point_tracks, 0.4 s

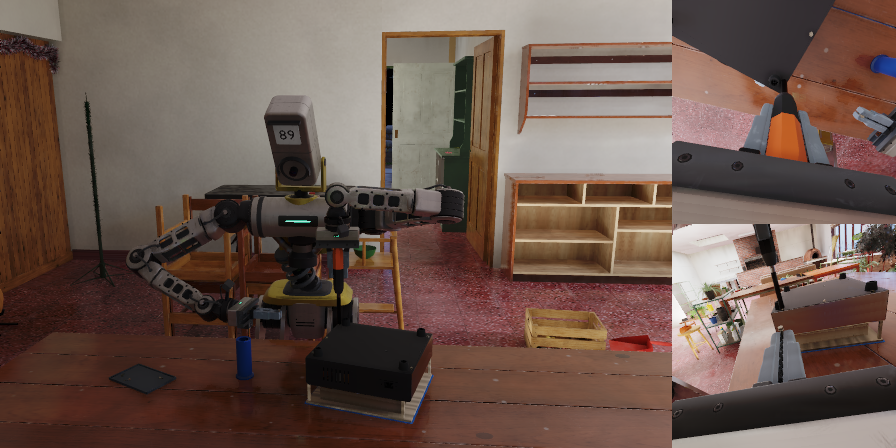R -164 250 1563, 97 5 -26, -26 20 -94, 2. L 6 130 1501, 2 98 20, -100 0 7, 27. Base. Camera 702, -1 -98 -21
0: (235.3, 310.0, 1.594)
1: (276.9, 312.4, 1.573)
2: (274.0, 315.2, 1.553)
10: (336.7, 227.8, 1.477)
11: (328.6, 272.2, 1.503)
12: (346.3, 272.2, 1.500)
base: (0.000, 0.000, 0.000)

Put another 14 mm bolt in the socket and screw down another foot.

0: (235.3, 310.1, 1.594)
1: (276.8, 312.6, 1.573)
2: (274.1, 315.2, 1.553)
10: (337.1, 230.1, 1.478)
11: (332.5, 274.3, 1.504)
12: (342.9, 274.3, 1.502)
